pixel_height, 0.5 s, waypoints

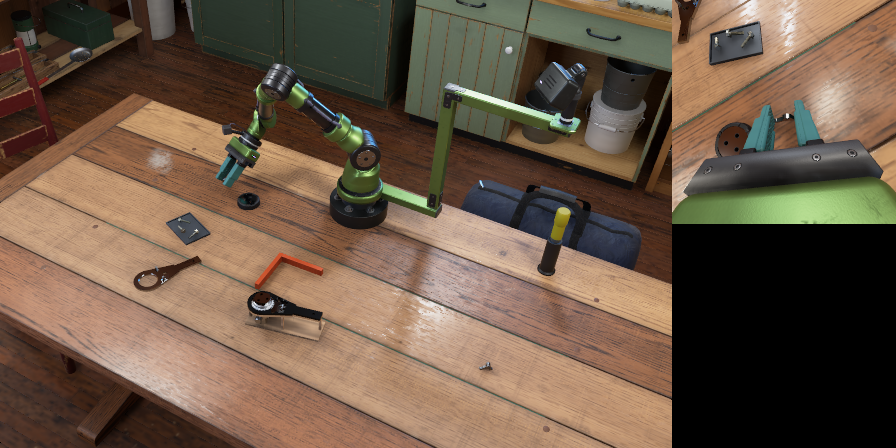R -287 1304 1719, -53 72 -44, -63 1 78, 30. Camera 1348, 2 65 76, 100 -3 0

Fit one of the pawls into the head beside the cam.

R246211069499521437470
